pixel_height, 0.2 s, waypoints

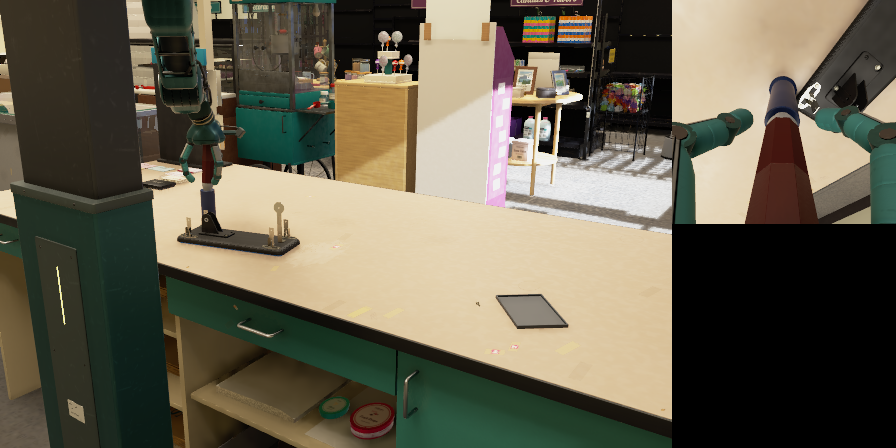R -351 395 1783, -4 100 0, -33 -2 -94, 62, tips 0 -39 152, 35 20 152, -34 20 153. Base. Camera 543, 0 28 96, 100 1 0

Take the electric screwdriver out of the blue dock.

R206175149500500503501t500500500i500500500m499501500 B500500500
